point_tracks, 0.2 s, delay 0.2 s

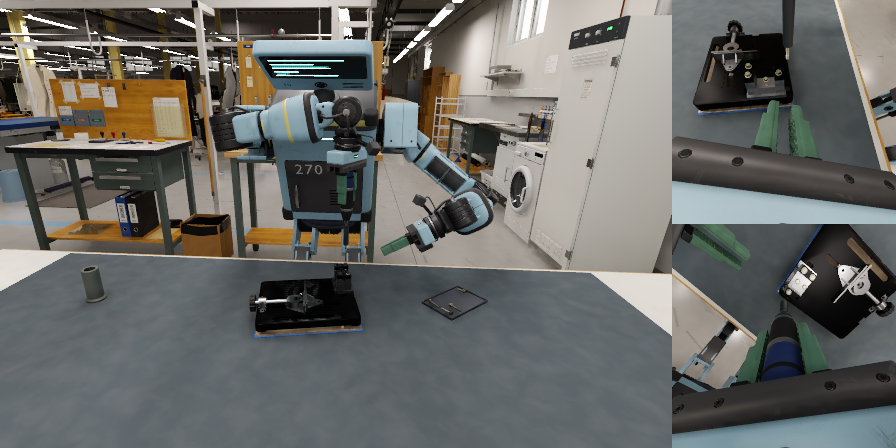R 27 -67 928, -1 94 33, -56 27 -78, 31. L 133 68 972, -88 44 14, 9 -13 99, 13. Base. Camera 1271, 1 -94 -33
0: (346.6, 148.7, 0.888)
1: (351.0, 194.5, 0.948)
2: (340.0, 198.9, 0.908)
10: (427.0, 228.6, 0.955)
11: (385.0, 247.4, 0.988)
12: (385.6, 250.0, 0.955)
base: (0.000, 0.000, 0.000)

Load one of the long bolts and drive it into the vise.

0: (337.2, 158.7, 0.880)
1: (338.8, 205.7, 0.928)
2: (334.3, 207.6, 0.912)
10: (446.8, 225.3, 0.907)
11: (416.1, 260.0, 0.954)
12: (413.8, 261.5, 0.923)
